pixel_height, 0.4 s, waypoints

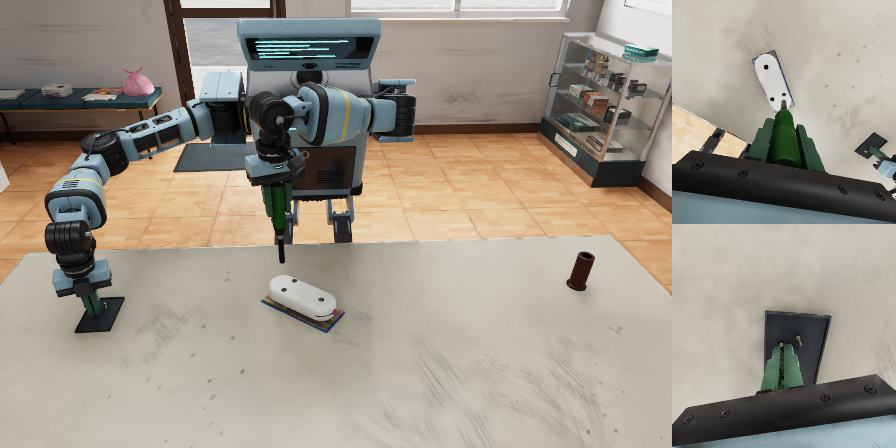R -571 770 831, 0 100 0, 93 0 38, 3. L -121 506 860, 1 100 -1, -92 0 -39, 30. Camera 785, 0 54 84, 100 0 0

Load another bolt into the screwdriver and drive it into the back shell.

R095303032500494498498 L293209283500500501470
